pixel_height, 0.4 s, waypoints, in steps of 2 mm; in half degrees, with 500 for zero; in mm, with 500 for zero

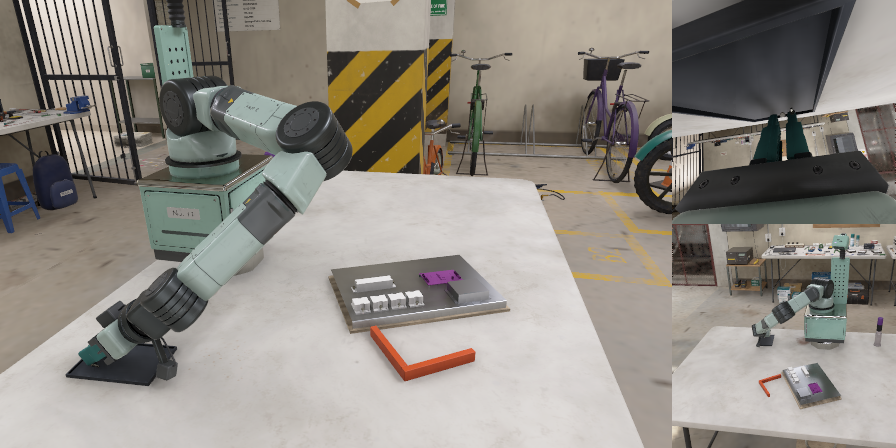R -424 489 657, -79 58 23, -27 1 -96, 12. Camera 1271, -1 37 93, 100 2 0

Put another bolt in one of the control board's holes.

R093351391500500500493
